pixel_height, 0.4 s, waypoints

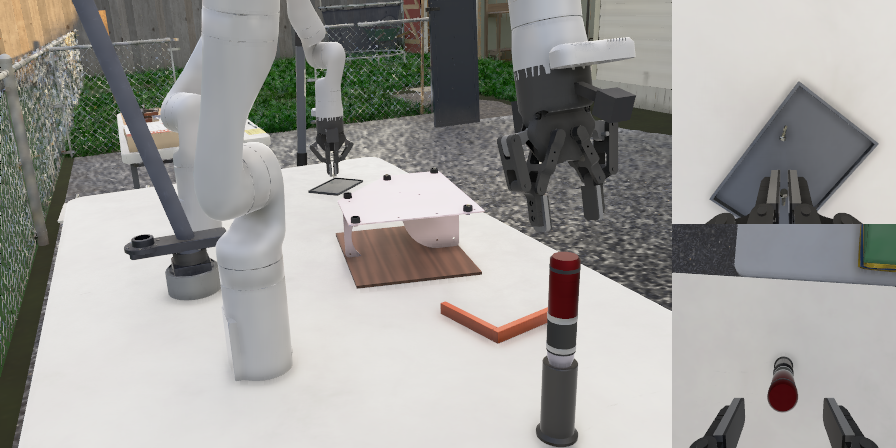R 230 224 675, 9 97 -21, -93 0 -37, 60. L -39 452 1845, -1 100 0, 99 1 12, 6. Camera 510, -2 32 95, 100 6 0

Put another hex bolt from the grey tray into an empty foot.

R566206286 L327145146510524526494
